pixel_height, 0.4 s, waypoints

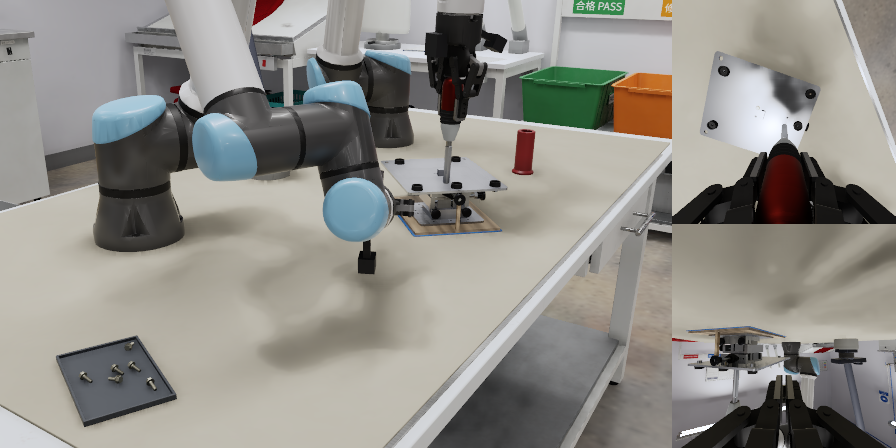R 65 351 1049, 15 29 95, -99 0 16, 3. L 198 217 1184, -2 100 2, 47 3 -88, 38. Camera 433, 0 34 94, 100 0 0

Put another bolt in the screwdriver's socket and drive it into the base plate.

R376204081500500500497 L451105213500500500490
